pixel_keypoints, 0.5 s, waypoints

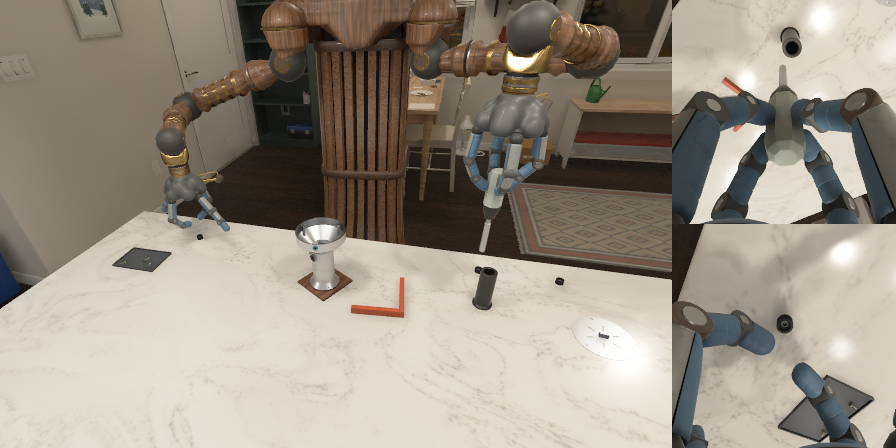R -474 -5 1199, 5 85 53, -48 48 -73, 30, tips 0 -25 163, 146 0 157, 0 25 163, -146 0 157. L 335 -85 740, 1 87 49, 98 9 -17, 27, tips 0 23 177, 22 -2 176, -3 -24 177, -24 2 178. Base. Camera 1434, -5 -85 -53

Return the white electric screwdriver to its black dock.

R350449500365491500354501500t500500500m500500500r501500500 L683372514678456513661455510t501480488i472502483m501532480r531499480 B500500500
